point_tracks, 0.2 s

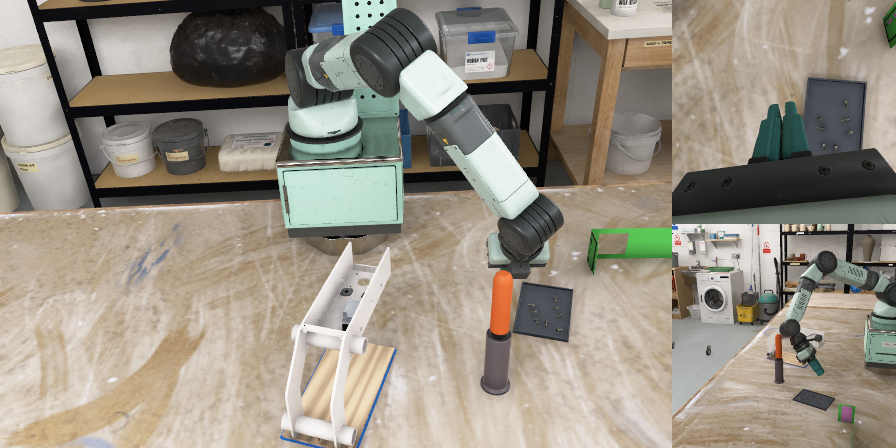R 316 79 1179, 10 36 93, 99 -2 -10, 6. Camera 1579, -8 -84 -54
0: (518.3, 244.6, 1.067)
1: (500.6, 266.3, 1.180)
2: (515.2, 266.1, 1.177)

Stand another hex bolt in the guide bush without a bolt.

0: (486.6, 229.5, 1.052)
1: (482.3, 259.6, 1.157)
2: (493.8, 261.2, 1.151)
